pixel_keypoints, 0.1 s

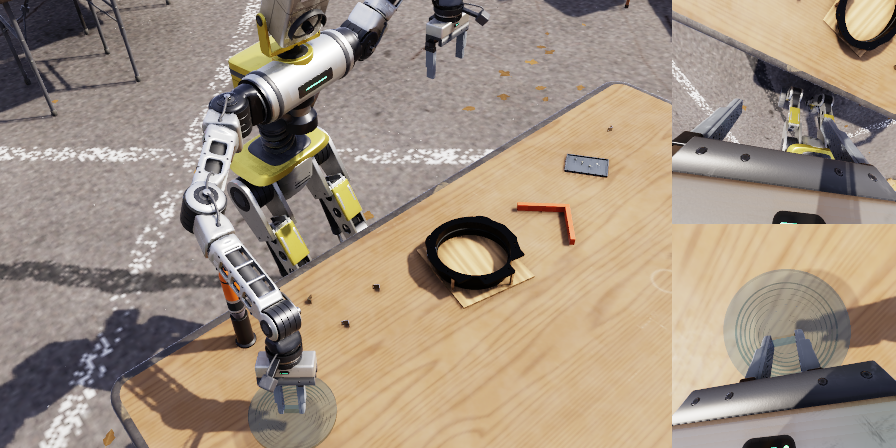R -87 359 1276, 7 88 47, -100 3 9, 30. L 270 -396 1593, 7 73 68, -67 54 -51, 110. Base. Camera 1188, -8 -73 -68

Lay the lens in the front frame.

R447686485459758486448758484 L610190501592275501623243501
